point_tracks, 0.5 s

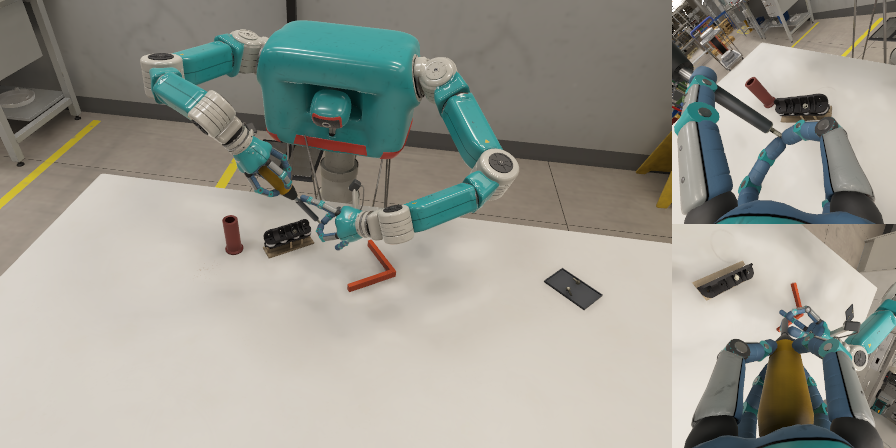R -122 -89 1069, 56 58 59, 64 15 -75, 28, tips 0 -19 123, 21 0 122, 0 22 122, -21 0 122. L -37 0 1159, -77 0 64, 44 -73 52, 0, tips 0 7 111, 86 0 116, 0 -7 111, -84 0 117. Base. Camera 1649, 2 -77 -64
0: (243.3, 145.8, 0.998)
1: (273.7, 181.7, 1.087)
2: (285.8, 183.7, 1.051)
3: (0.000, -0.019, 0.123)
4: (0.021, 0.000, 0.122)
5: (0.000, 0.022, 0.122)
6: (-0.021, 0.000, 0.122)
10: (359.7, 223.2, 1.082)
11: (321.6, 220.0, 1.164)
12: (317.7, 226.1, 1.153)
13: (0.000, 0.007, 0.111)
14: (0.086, 0.000, 0.116)
15: (0.000, -0.007, 0.111)
16: (-0.084, 0.000, 0.117)
base: (0.000, 0.000, 0.000)

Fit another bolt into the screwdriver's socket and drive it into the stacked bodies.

0: (243.2, 145.4, 0.998)
1: (275.5, 181.6, 1.081)
2: (283.9, 182.9, 1.056)
3: (0.000, 0.007, 0.106)
4: (-0.013, -0.002, 0.098)
5: (-0.001, -0.013, 0.098)
6: (0.012, -0.002, 0.099)
10: (359.3, 223.4, 1.082)
11: (321.9, 219.1, 1.166)
12: (316.7, 227.4, 1.152)
13: (0.000, 0.011, 0.111)
14: (0.085, 0.000, 0.116)
15: (0.000, -0.011, 0.111)
